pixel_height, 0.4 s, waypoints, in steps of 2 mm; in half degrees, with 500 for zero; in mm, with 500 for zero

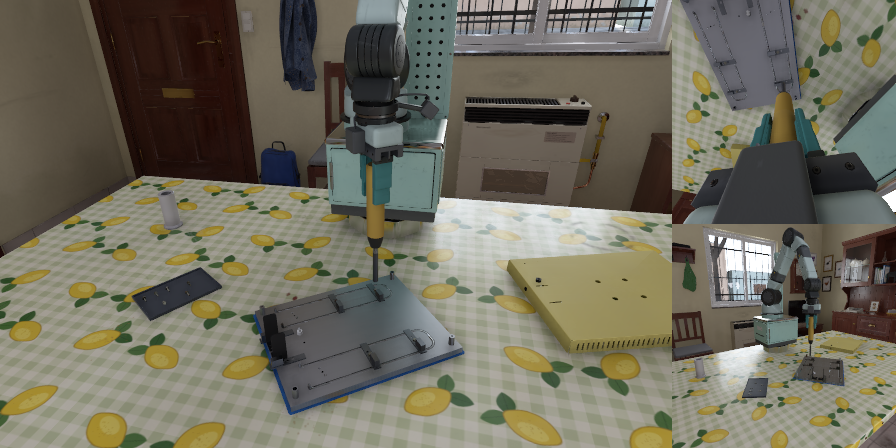R 56 300 682, 0 100 0, -37 0 93, 31. Camera 1282, -2 46 89, 100 4 0

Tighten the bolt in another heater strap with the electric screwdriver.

R375201482500500500469
